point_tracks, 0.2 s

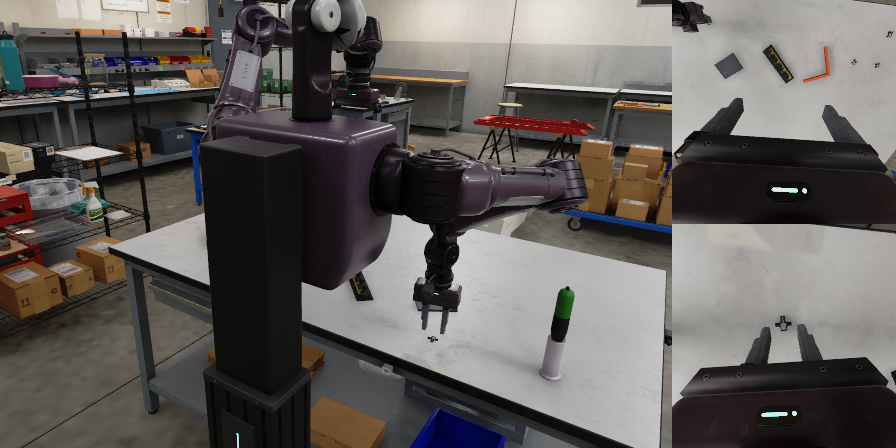R 251 262 1254, -2 94 35, -92 -16 37, 36. L 56 -254 1364, -2 94 35, -84 -21 50, 110. Base. Camera 719, 2 -94 -35
0: (437.3, 283.5, 1.212)
1: (443.8, 328.0, 1.244)
2: (422.1, 322.9, 1.264)
10: (356.7, 87.4, 1.321)
11: (335.4, 129.2, 1.396)
12: (375.6, 134.6, 1.331)
base: (0.000, 0.000, 0.000)

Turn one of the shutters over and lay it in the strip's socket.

0: (436.9, 285.0, 1.213)
1: (443.6, 329.2, 1.245)
2: (421.9, 324.2, 1.265)
